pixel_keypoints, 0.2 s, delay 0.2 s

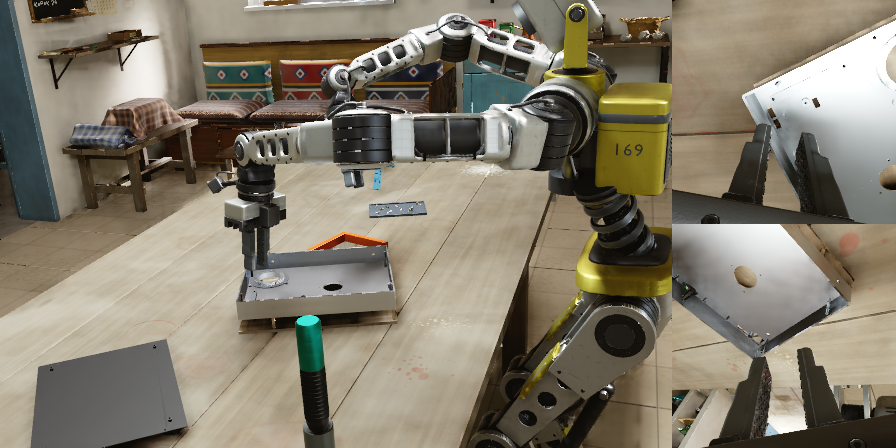R 37 -86 1488, 15 98 -13, 56 2 83, 22. L -146 68 1348, -3 95 30, 63 -21 74, 21. Base. Camera 647, -7 -94 -34

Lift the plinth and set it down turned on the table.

R514373493517461506525458512 L417463489426551494414564486 B500500500
